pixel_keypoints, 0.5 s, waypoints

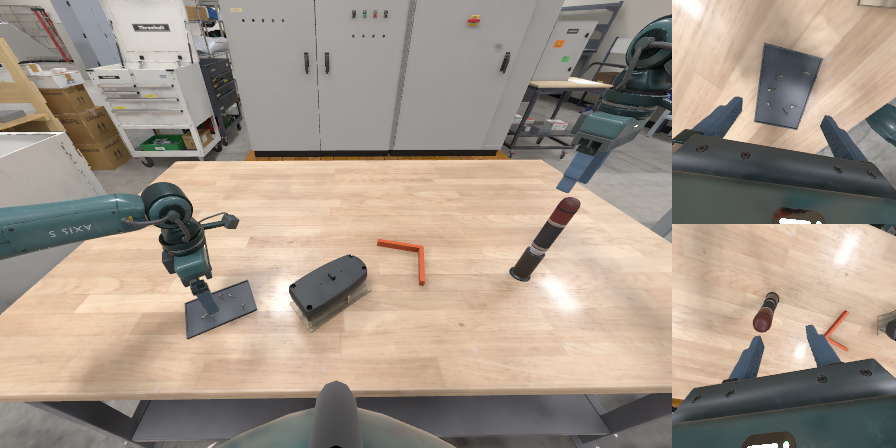R 452 -82 466, -1 78 63, -87 31 -39, 60. L -272 133 527, 0 78 62, 47 55 -69, 110. Base. Head 0 39. Camera 1277, 0 -78 -63

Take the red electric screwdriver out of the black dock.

R792343554755430544736445548 L352530501377627500370561500
